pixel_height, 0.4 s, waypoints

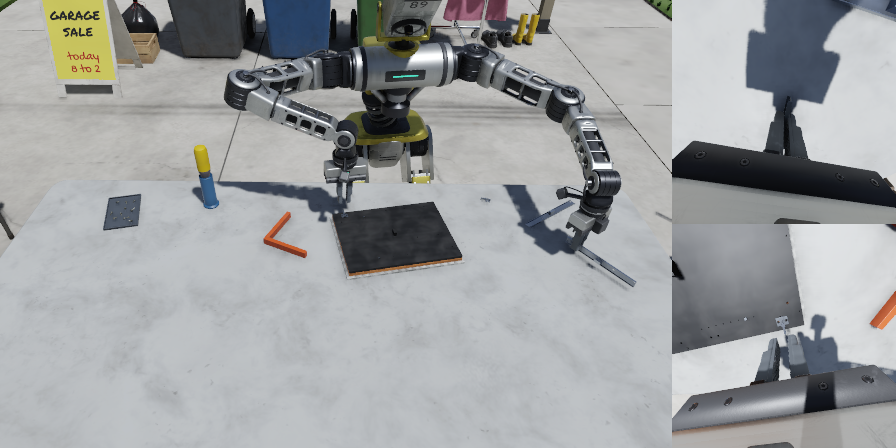R 27 905 1136, -1 100 -2, -98 -1 -19, 13. L 658 948 989, 0 100 -1, 83 0 56, 4. Base. Camera 978, 0 66 75, 100 0 0

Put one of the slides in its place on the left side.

R344197076500501499500 L579233069501501501496 B500500500
